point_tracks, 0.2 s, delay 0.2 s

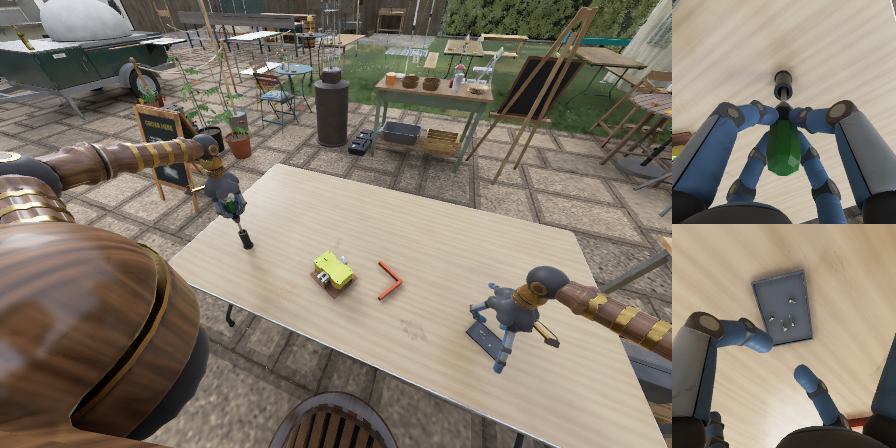R 532 341 773, 0 69 72, -92 -27 26, 41, tips 0 -30 163, 146 0 157, 0 31 163, -146 0 157. L -431 -55 947, 0 69 72, -98 -15 14, 25, tips 0 22 178, 22 0 179, 0 -23 178, -22 0 178. Base. Head 23 46. Camera 1636, 0 -69 -72
0: (510.5, 308.2, 0.687)
1: (500.9, 326.5, 0.765)
2: (481.1, 319.5, 0.782)
3: (0.000, -0.030, 0.163)
4: (0.146, 0.000, 0.157)
5: (0.000, 0.031, 0.163)
6: (-0.146, 0.000, 0.157)
10: (221.7, 186.5, 0.860)
11: (227.0, 209.0, 0.950)
12: (236.9, 210.5, 0.944)
13: (0.000, 0.022, 0.178)
14: (0.022, 0.000, 0.179)
15: (0.000, -0.023, 0.178)
16: (-0.022, 0.000, 0.178)
base: (0.000, 0.000, 0.000)
head: (0.394, 0.799)

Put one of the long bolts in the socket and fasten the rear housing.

0: (510.7, 308.2, 0.686)
1: (501.1, 326.4, 0.765)
2: (481.2, 319.4, 0.781)
5: (0.000, 0.030, 0.163)
10: (216.8, 175.9, 0.826)
11: (224.5, 200.6, 0.914)
12: (231.4, 201.6, 0.910)
13: (0.000, -0.004, 0.160)
14: (-0.018, 0.001, 0.151)
15: (0.000, 0.016, 0.151)
16: (0.017, 0.000, 0.150)
head: (0.392, 0.799)
